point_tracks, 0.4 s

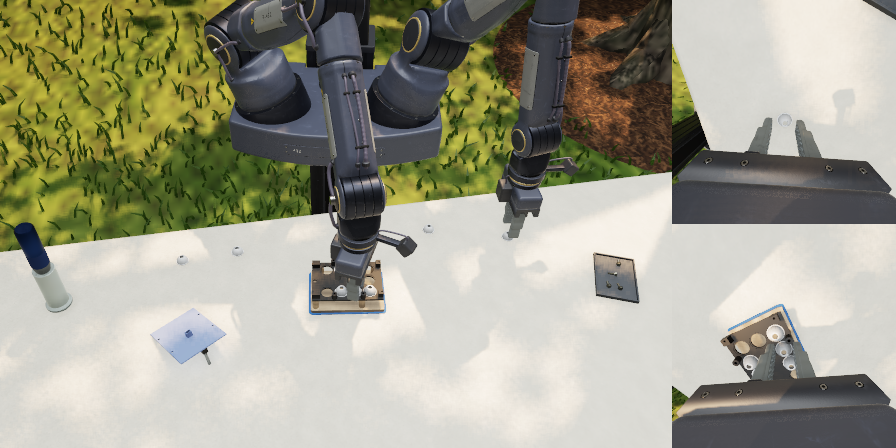R 37 116 1136, 0 72 70, -32 66 -68, 25. L 363 2 1278, -1 72 69, 5 69 -72, 33. Base. Camera 920, 0 -72 -69
0: (356.9, 240.7, 1.053)
1: (358.6, 277.4, 1.151)
2: (351.3, 295.4, 1.121)
10: (522.9, 179.3, 1.195)
11: (513.7, 233.1, 1.259)
12: (507.2, 215.4, 1.297)
base: (0.000, 0.000, 0.000)

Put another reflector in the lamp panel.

0: (356.9, 240.7, 1.053)
1: (358.6, 277.4, 1.152)
2: (351.3, 295.4, 1.121)
10: (520.0, 183.1, 1.200)
11: (511.0, 236.5, 1.263)
12: (504.6, 218.8, 1.302)
